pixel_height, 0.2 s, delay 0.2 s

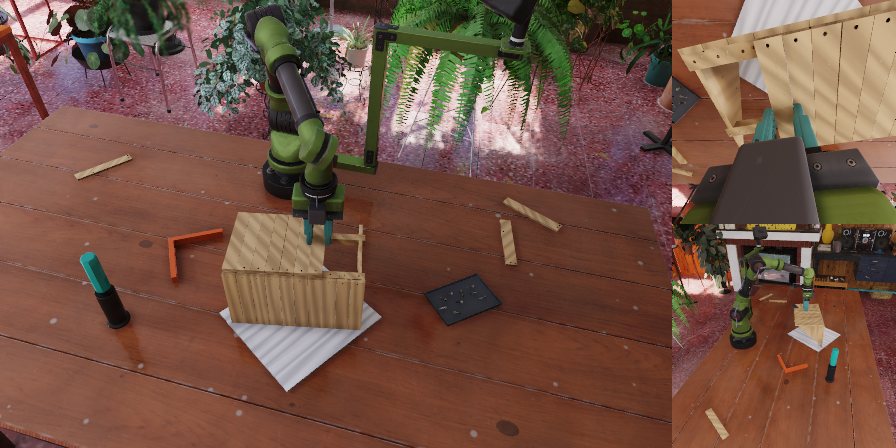R -18 700 684, 0 100 1, -100 0 5, 26. Camera 887, 2 70 72, 100 -2 0

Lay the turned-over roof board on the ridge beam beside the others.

R318235187500500500515
